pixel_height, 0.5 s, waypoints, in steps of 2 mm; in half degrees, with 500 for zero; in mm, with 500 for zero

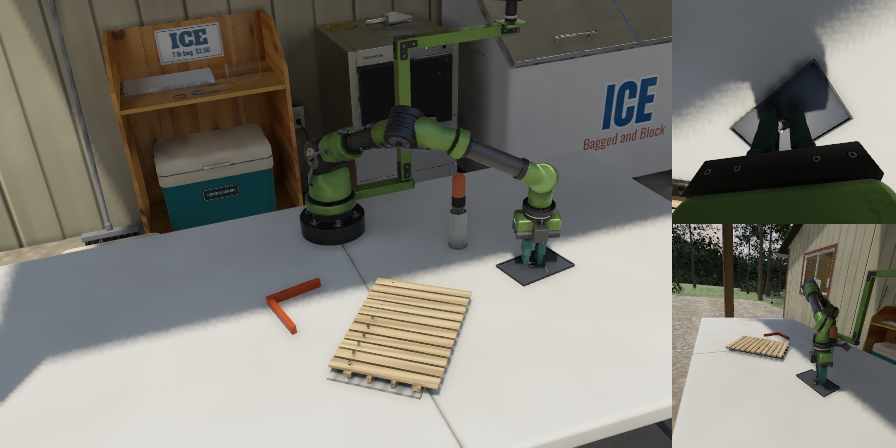R 387 845 1293, 0 99 14, 100 0 -3, 19. Camera 1622, -4 49 87, 100 8 0

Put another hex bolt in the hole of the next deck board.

R531256389500500500495
